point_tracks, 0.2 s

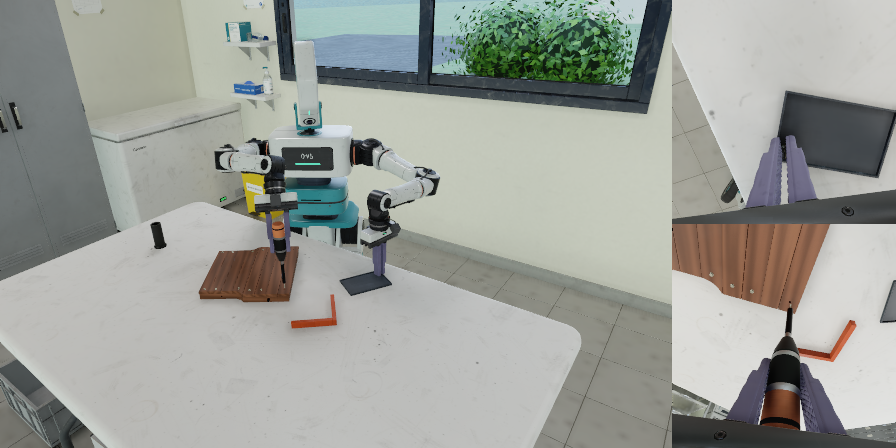R -168 74 1446, 10 99 -12, 99 -9 8, 36. L 147 158 1620, 4 90 44, -76 32 -57, 7. Base. Camera 875, -4 -90 -44
0: (275.9, 208.4, 1.461)
1: (270.1, 248.4, 1.444)
2: (288.7, 246.6, 1.448)
10: (378.3, 238.5, 1.567)
11: (375.6, 271.3, 1.612)
12: (381.3, 268.3, 1.628)
base: (0.000, 0.000, 0.000)

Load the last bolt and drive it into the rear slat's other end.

0: (275.9, 208.1, 1.460)
1: (276.0, 247.5, 1.445)
2: (282.7, 246.8, 1.447)
10: (377.8, 239.0, 1.564)
11: (374.5, 271.8, 1.609)
12: (381.4, 268.8, 1.625)
